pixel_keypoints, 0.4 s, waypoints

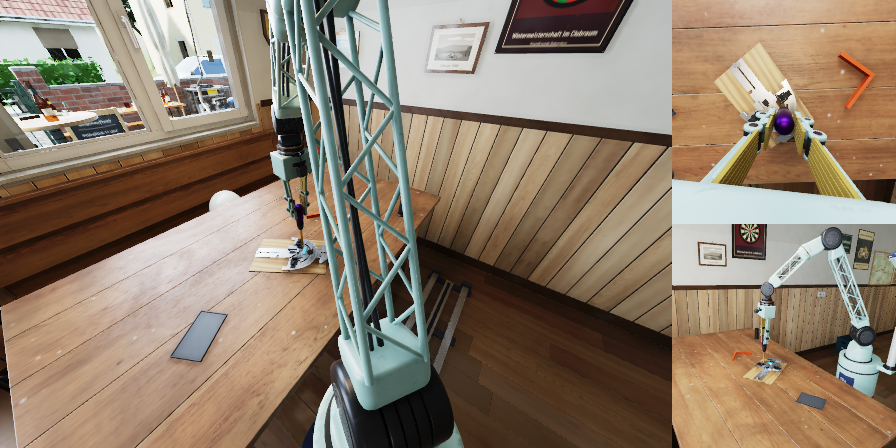R -148 -51 889, 0 79 61, 74 -41 54, 34. Base. Head -56 37. Camera 1456, 0 -80 -60

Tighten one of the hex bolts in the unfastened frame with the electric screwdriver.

R459441504460482514465479494
